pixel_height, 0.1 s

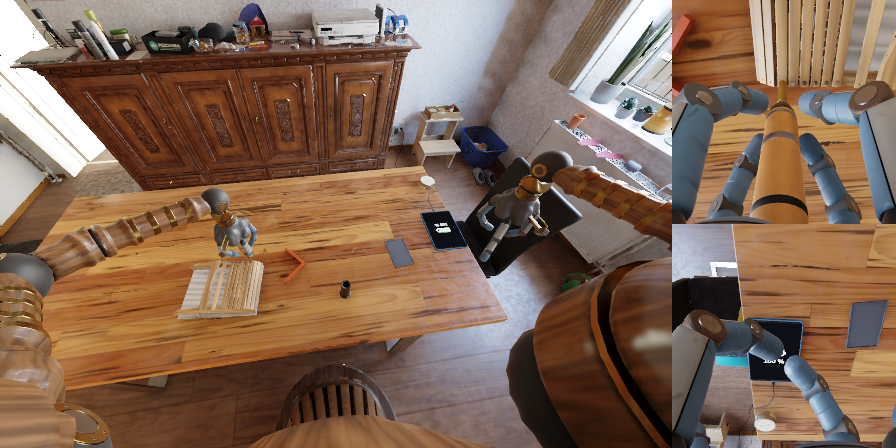R 554 673 492, 1 100 1, -80 0 59, 9, tips 0 -15 163, 146 0 158, 0 14 163, -146 0 158. L -375 814 508, -1 100 2, -68 1 -74, 45, tips 0 32 179, 33 0 179, 0 -32 179, -32 0 179. Base. Camera 991, 0 79 61, 100 0 0

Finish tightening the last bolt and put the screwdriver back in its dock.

R492230318500500500501t500500500i500500500m500500500r500500500 L243248175499500499501t500501500i500500500m500500500r500500500 B500500500
